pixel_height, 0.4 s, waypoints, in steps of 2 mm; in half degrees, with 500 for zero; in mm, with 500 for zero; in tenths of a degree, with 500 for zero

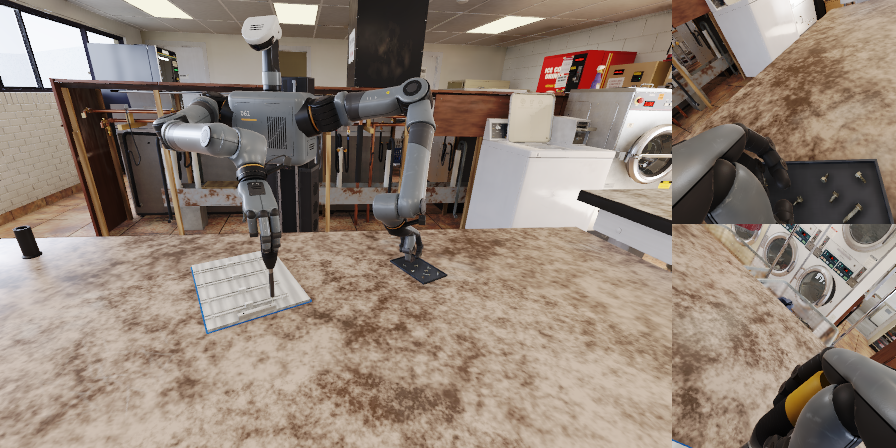R -139 300 612, 3 100 -3, 34 -4 -94, 26, tips 17 27 123, 26 70 124, 6 70 124, -14 42 56. L 250 464 839, 19 97 -18, -50 -6 -86, 1, tips 17 -34 107, 25 -59 109, 6 -44 75, -13 -40 67. Base. Camera 1245, 1 38 92, 100 -2 0

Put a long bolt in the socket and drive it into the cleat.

R268240473500500500485t505534486i500484496m499482493r500500500 L413259391500500500501t500500500i500500500m500500500r500500500
